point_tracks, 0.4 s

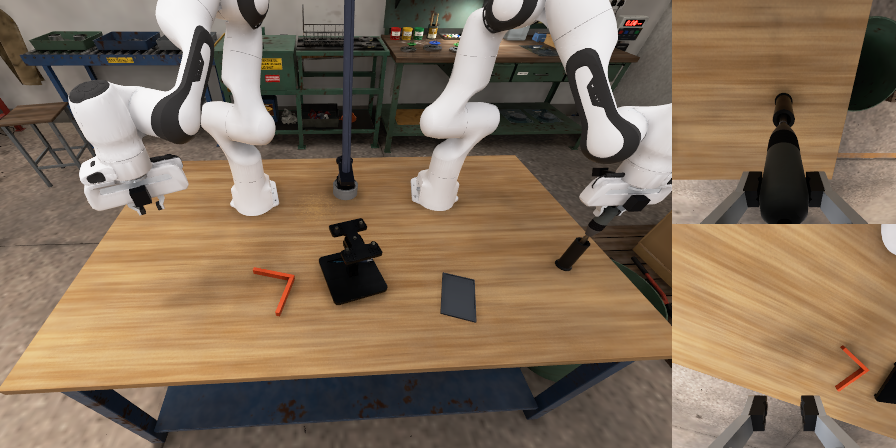R -456 -41 745, -2 73 69, 88 -31 36, 28. L 745 -34 828, -1 72 69, 100 -3 5, 36. Camera 770, 1 -72 -69
0: (127.7, 164.3, 0.662)
1: (138.6, 209.0, 0.736)
2: (160.1, 203.4, 0.753)
10: (638.4, 173.7, 0.745)
11: (617.3, 210.1, 0.829)
12: (597.8, 210.7, 0.826)

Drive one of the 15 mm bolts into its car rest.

0: (127.6, 164.2, 0.662)
1: (138.6, 209.0, 0.736)
2: (160.0, 203.3, 0.753)
10: (656.7, 145.8, 0.691)
11: (625.3, 187.9, 0.775)
12: (617.9, 188.1, 0.774)
